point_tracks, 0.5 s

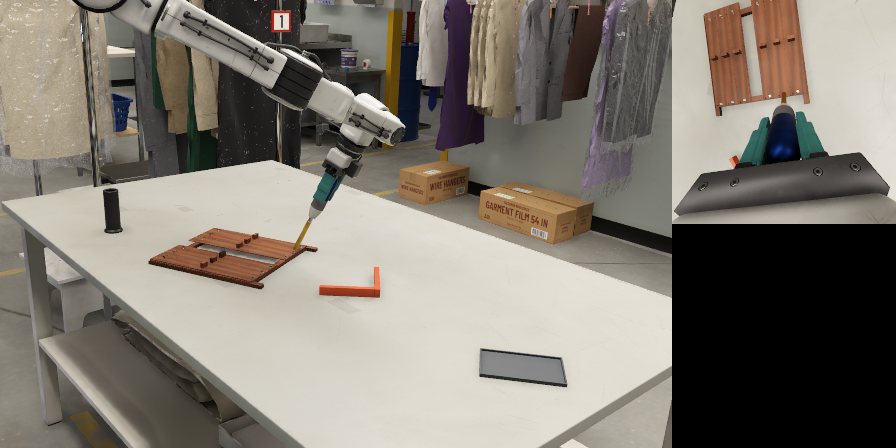R -29 -69 1727, -45 82 35, 39 -17 91, 34. Base. Camera 644, 3 -95 -32
0: (345.7, 151.3, 1.685)
1: (318.2, 195.7, 1.702)
2: (327.4, 192.6, 1.751)
base: (0.000, 0.000, 0.000)

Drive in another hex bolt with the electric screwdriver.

0: (319.6, 131.7, 1.705)
1: (309.3, 180.5, 1.736)
2: (313.0, 179.0, 1.754)
